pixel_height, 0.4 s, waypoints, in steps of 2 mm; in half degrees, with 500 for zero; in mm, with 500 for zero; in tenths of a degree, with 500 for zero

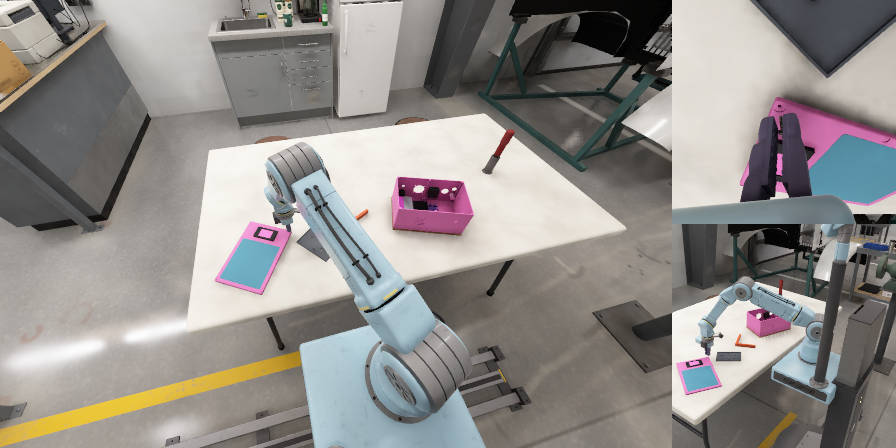R -183 757 592, -1 100 4, 31 4 -95, 6. Base. Camera 1568, 0 78 63, 100 0 0

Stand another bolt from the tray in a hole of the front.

R289228400500500500495
